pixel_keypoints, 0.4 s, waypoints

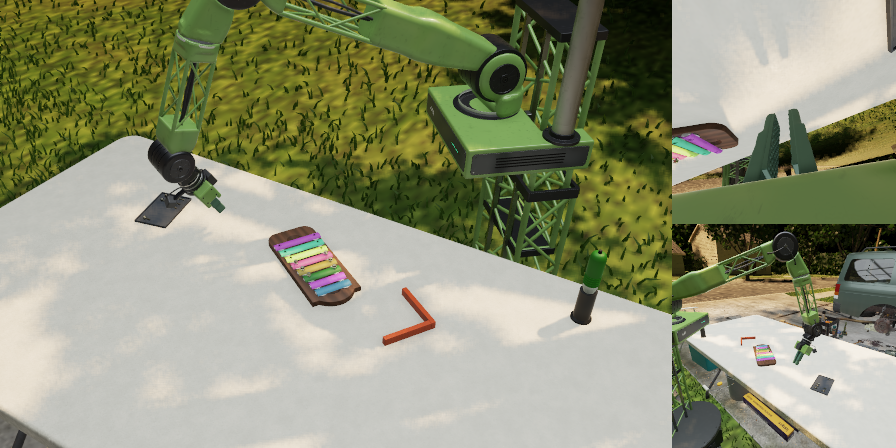R -310 -42 1856, 35 46 82, -66 -50 56, 14. Base. Camera 1123, 1 -81 -59

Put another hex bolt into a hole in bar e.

R335427531369468518367456521
